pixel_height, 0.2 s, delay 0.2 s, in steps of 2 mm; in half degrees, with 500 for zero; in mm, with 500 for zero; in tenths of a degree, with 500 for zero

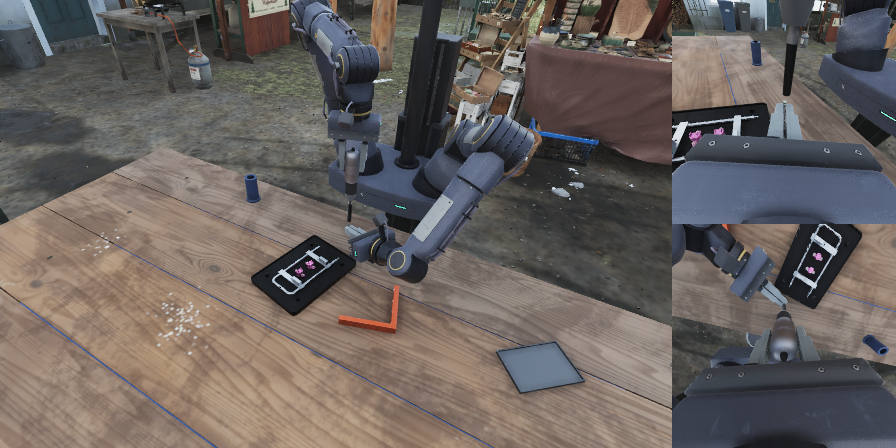R 48 425 752, 0 100 0, -99 0 17, 34. L 54 618 743, -52 25 82, 85 1 53, 2. Base. Camera 1474, 1 63 78, 100 -2 0

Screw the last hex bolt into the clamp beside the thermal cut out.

R351164525500500500466 L350226435500500500498 B500500500
